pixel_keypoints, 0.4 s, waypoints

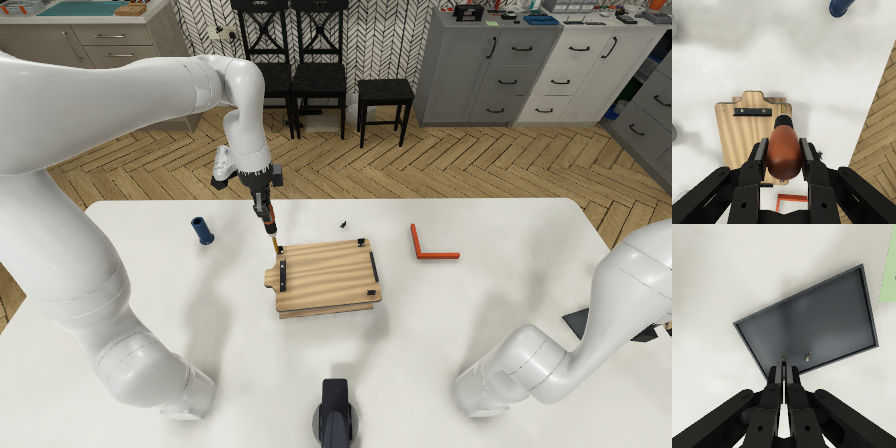R 681 274 778, 0 63 78, 99 10 -8, 2. L -169 -38 735, 0 63 78, -13 -77 62, 34. Camera 1581, 0 -63 -77

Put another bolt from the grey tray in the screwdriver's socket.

R800630500761658500766659501 L425419501435471487434480515
